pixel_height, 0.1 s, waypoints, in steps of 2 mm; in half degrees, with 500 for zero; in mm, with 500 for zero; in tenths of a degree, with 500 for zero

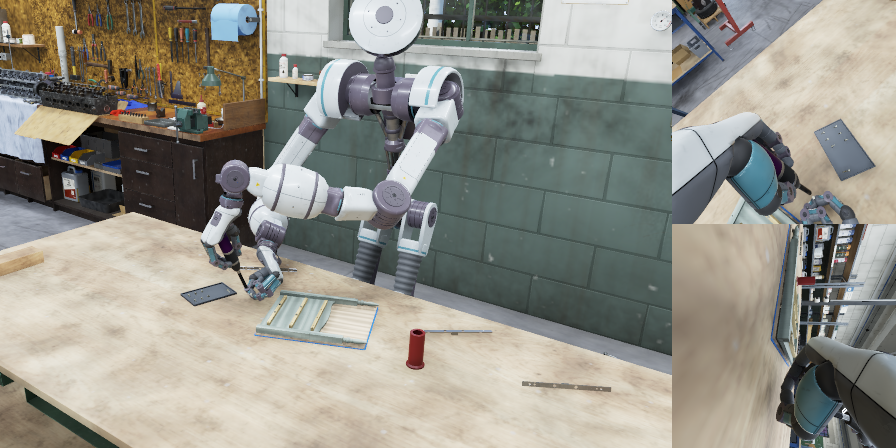R -239 828 1669, -57 55 -61, 68 -10 -73, 0, tips 24 51 133, 28 66 135, 9 55 83. L -291 674 1615, 29 89 34, 65 -44 61, 23, tips 21 -30 152, 34 -73 154, 8 -75 154. Base. Camera 1608, 1 33 94, 100 -3 0

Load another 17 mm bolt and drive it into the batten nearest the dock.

R250296390500500500501t501502499i500498499m500499500 L230258464500500500485t502464487i497513495m499520489 B500500500
